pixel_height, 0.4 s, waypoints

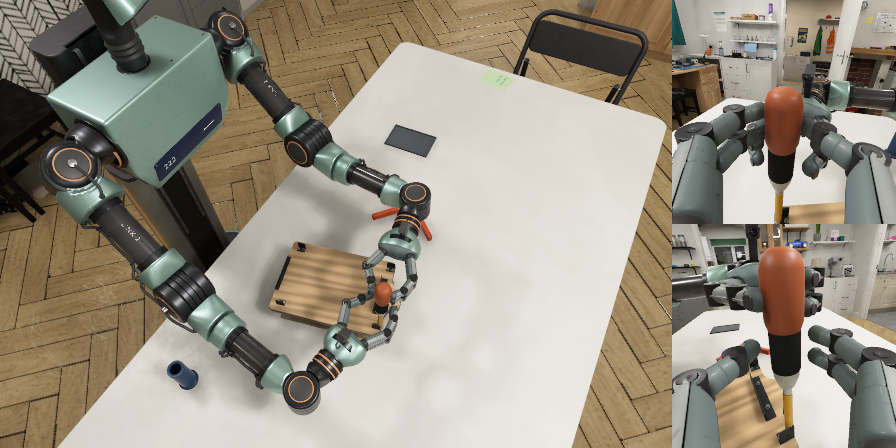R 46 873 375, 66 2 75, 75 0 -66, 43, tips 0 -31 145, 12 30 147, -12 30 146. L 54 828 386, -36 2 -93, -93 0 36, 27, tips 0 22 145, 12 -23 146, -12 -23 146. Base. Camera 1088, -4 83 56, 100 5 0

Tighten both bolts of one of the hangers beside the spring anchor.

R378305211499500500501t500500500i500499500m500500500 L383291256499501500485t500469485i500525490m500525490 B500501500
